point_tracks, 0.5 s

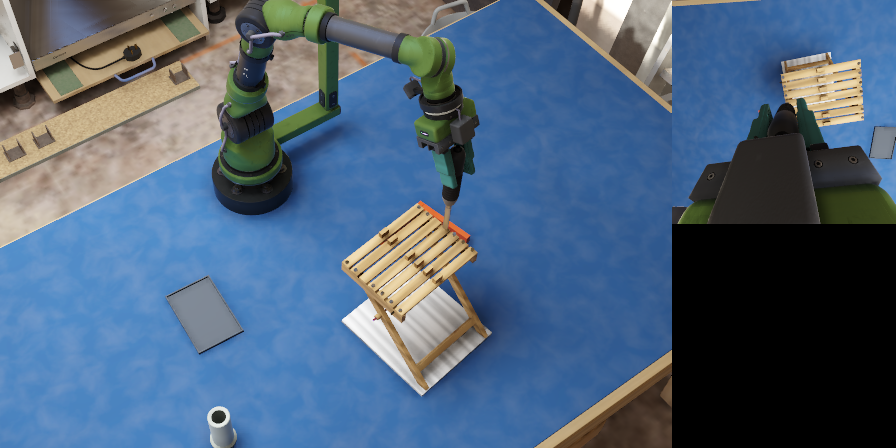R 201 -85 1579, 25 78 58, -73 54 -41, 33. Camera 1605, 0 -59 -81
0: (442.9, 110.6, 1.510)
1: (467.4, 163.3, 1.590)
2: (445.6, 180.0, 1.568)

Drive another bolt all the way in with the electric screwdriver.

0: (442.6, 112.9, 1.513)
1: (460.2, 170.6, 1.587)
2: (451.8, 177.0, 1.578)
